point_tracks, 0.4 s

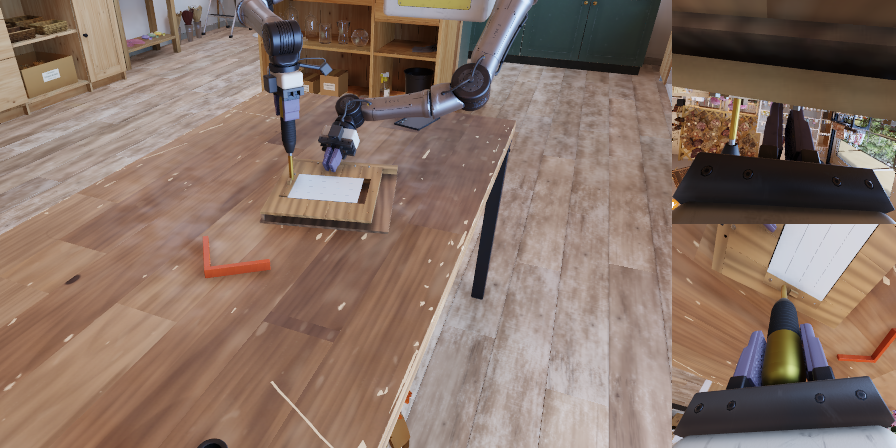R -117 -270 1302, 2 85 52, 48 45 -76, 36. L -16 -158 1434, -32 87 -36, 92 20 -34, 7. Base. Camera 650, 0 -86 -51
0: (282.7, 60.6, 1.239)
1: (281.5, 107.7, 1.323)
2: (291.0, 114.4, 1.281)
10: (343.4, 126.6, 1.477)
11: (333.8, 164.1, 1.429)
12: (324.3, 162.4, 1.438)
base: (0.000, 0.000, 0.000)

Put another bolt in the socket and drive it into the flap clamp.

0: (283.0, 58.6, 1.239)
1: (284.5, 108.0, 1.308)
2: (288.0, 110.4, 1.293)
10: (343.5, 127.2, 1.479)
11: (334.1, 164.8, 1.431)
12: (324.2, 163.0, 1.441)
